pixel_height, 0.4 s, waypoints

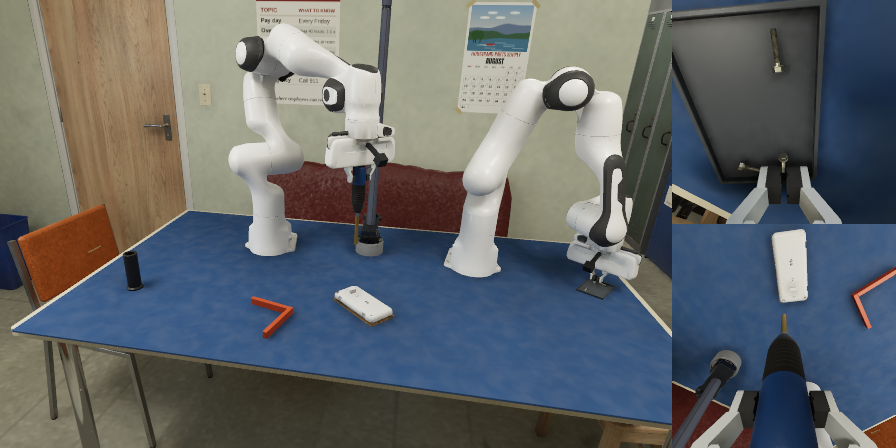R 71 316 1173, -1 100 0, -87 -1 -50, 37. L 857 660 1274, 0 100 0, -63 0 78, 4. Camera 681, 1 36 93, 100 -2 0

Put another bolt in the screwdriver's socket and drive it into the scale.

R359175366500500500490 L595277020500500500503
